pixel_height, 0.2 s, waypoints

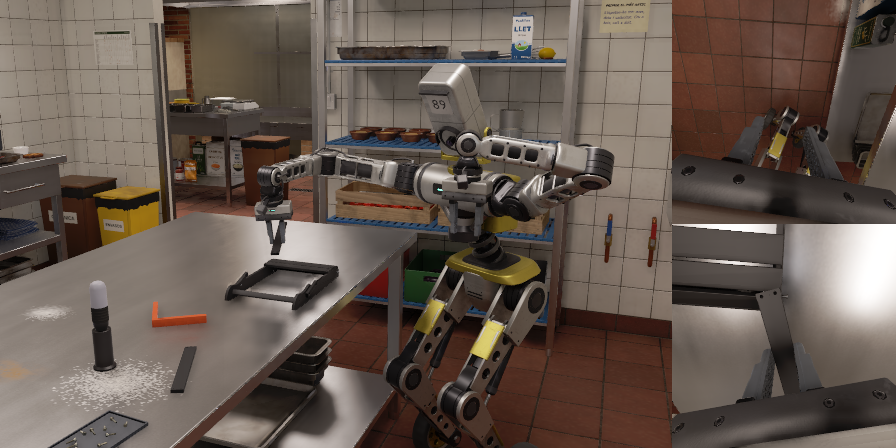R -187 566 2083, 8 99 14, -99 7 8, 25. L 312 416 1612, 1 100 0, -85 1 53, 50. Base. Camera 653, 0 24 97, 100 1 0

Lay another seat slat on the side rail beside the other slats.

R282242086499462491495 L465228237 B500500500
